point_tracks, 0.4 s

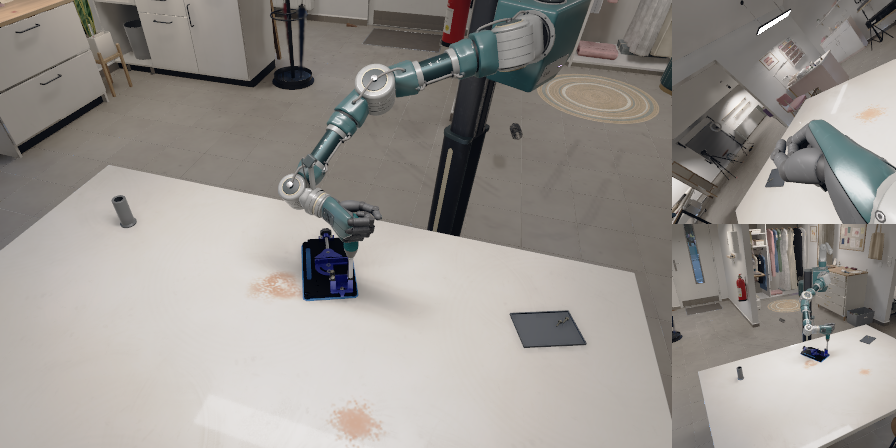R 105 -11 969, 99 5 10, 5 65 -76, 0, tips 35 65 102, 20 41 65, 5 36 68, -9 30 66, -21 29 64. Base. Camera 886, 0 -75 -66
0: (328.5, 215.6, 0.957)
1: (381.5, 215.4, 0.977)
2: (382.7, 221.1, 0.962)
3: (0.035, 0.065, 0.102)
4: (0.020, 0.041, 0.065)
5: (0.005, 0.036, 0.068)
6: (-0.009, 0.030, 0.066)
7: (-0.021, 0.029, 0.064)
base: (0.000, 0.000, 0.000)

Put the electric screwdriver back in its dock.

0: (328.6, 216.7, 0.959)
1: (381.6, 215.9, 0.978)
2: (382.8, 221.7, 0.963)
3: (0.035, 0.065, 0.101)
4: (0.019, 0.047, 0.057)
5: (0.005, 0.043, 0.056)
6: (-0.011, 0.043, 0.052)
7: (-0.022, 0.039, 0.049)
